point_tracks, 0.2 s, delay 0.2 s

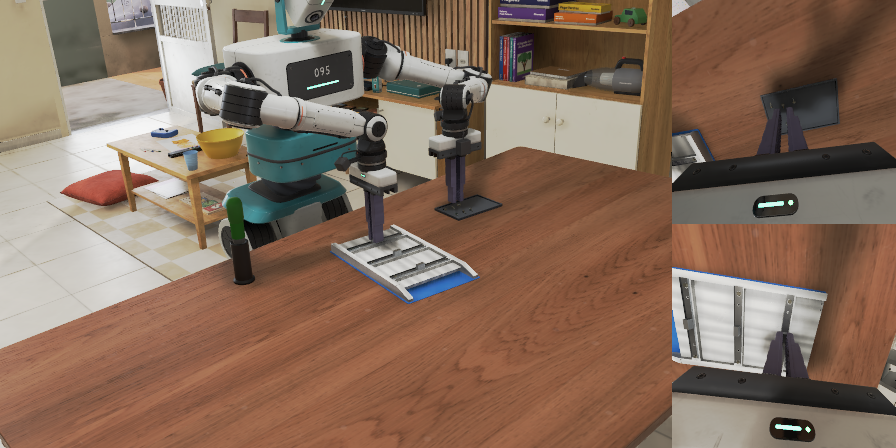R 92 26 1689, 7 92 38, -50 -29 81, 7. L 307 -70 1875, 7 92 38, 88 -24 40, 11. Base. Camera 722, -7 -92 -39
0: (372.2, 185.5, 1.644)
1: (378.2, 236.2, 1.678)
2: (371.9, 232.7, 1.700)
10: (454.1, 150.7, 1.829)
11: (459.5, 194.3, 1.882)
12: (449.7, 196.9, 1.869)
base: (0.000, 0.000, 0.000)

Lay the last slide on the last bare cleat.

0: (372.0, 187.0, 1.640)
1: (377.3, 237.3, 1.678)
2: (372.5, 234.6, 1.694)
10: (454.1, 150.7, 1.829)
11: (459.5, 194.2, 1.881)
12: (449.7, 196.9, 1.869)
